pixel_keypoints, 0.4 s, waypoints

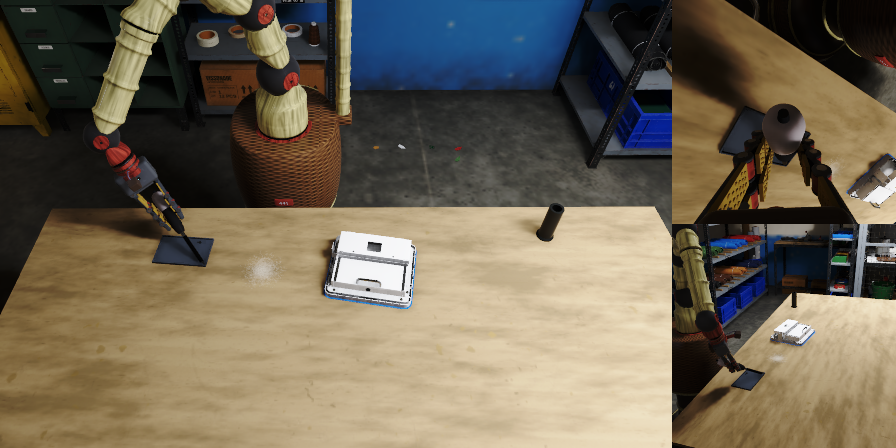R -447 -19 1418, 42 69 59, 81 -58 10, 29. Base. Camera 1893, 0 -66 -75

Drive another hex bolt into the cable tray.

R309440499334491500340486498
